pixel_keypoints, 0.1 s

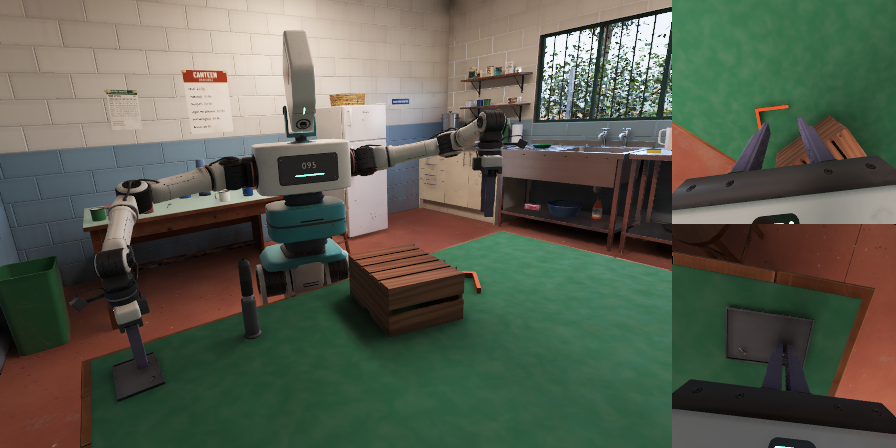R -473 334 923, 10 95 29, -55 -19 81, 6. L 454 -42 1143, 5 96 26, -20 27 -94, 53. Base. Camera 555, -5 -96 -26

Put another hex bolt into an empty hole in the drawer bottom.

R294637499307704503305699496 L651419500
